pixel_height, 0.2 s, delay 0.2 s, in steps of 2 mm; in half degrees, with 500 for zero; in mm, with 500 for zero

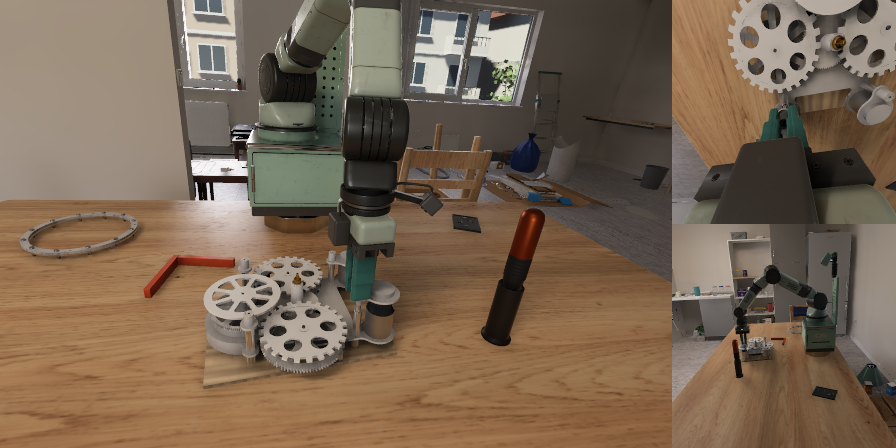R 49 279 418, 0 100 0, -29 0 96, 13. Camera 1158, 2 40 92, 100 -6 0

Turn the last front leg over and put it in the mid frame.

R357288437500500500487
